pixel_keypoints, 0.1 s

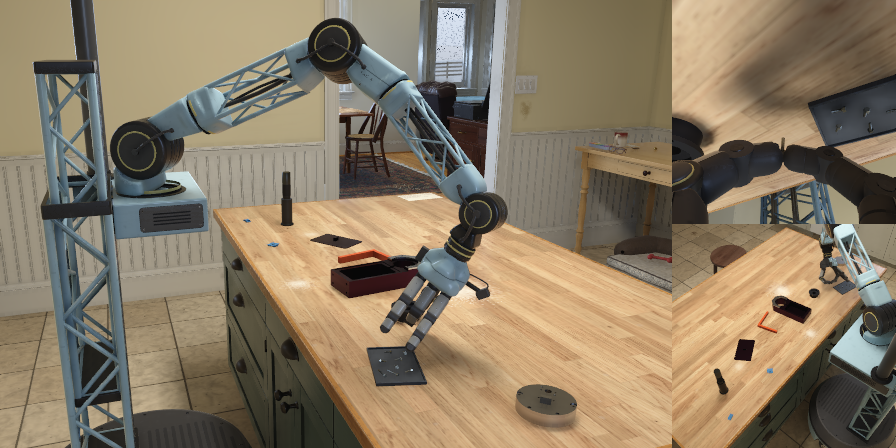R 160 204 1330, -48 82 32, -35 16 -92, 0, tips 0 -13 158, 30 117 164, 0 9 160, -30 112 166. Camera 1362, 0 -96 -26

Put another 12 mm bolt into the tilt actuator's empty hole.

R611570524576628519576633518t500501499i500501499m500497498r500500500
